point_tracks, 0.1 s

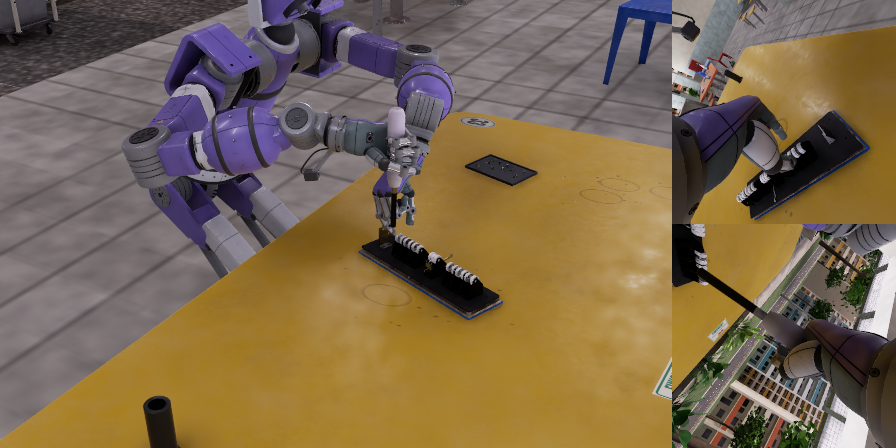R 131 -97 1445, 53 44 -72, 84 -22 49, 0, tips 35 65 102, 20 41 65, 5 40 64, -10 38 58. L 127 -1 1704, 25 91 32, 79 -38 47, 17, tips 15 -25 124, 15 -70 126, 6 -43 74, -10 -40 66. Base. Camera 905, -3 -88 -48
0: (372.6, 138.2, 1.532)
1: (408.3, 165.9, 1.440)
2: (417.9, 163.6, 1.450)
3: (0.035, 0.065, 0.102)
4: (0.020, 0.041, 0.065)
5: (0.005, 0.040, 0.064)
6: (-0.010, 0.038, 0.058)
10: (385.0, 165.6, 1.666)
11: (406.4, 219.0, 1.713)
12: (392.2, 226.2, 1.695)
13: (0.015, -0.025, 0.124)
14: (0.015, -0.070, 0.126)
15: (0.006, -0.043, 0.074)
16: (-0.010, -0.040, 0.066)
base: (0.000, 0.000, 0.000)

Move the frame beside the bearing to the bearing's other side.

0: (372.5, 137.6, 1.532)
1: (408.2, 165.5, 1.441)
2: (417.8, 163.2, 1.450)
3: (0.034, 0.065, 0.101)
4: (0.021, 0.047, 0.059)
5: (0.005, 0.047, 0.059)
6: (-0.010, 0.040, 0.056)
10: (383.4, 170.7, 1.680)
11: (404.4, 223.7, 1.727)
12: (390.2, 230.7, 1.709)
14: (0.015, -0.069, 0.125)
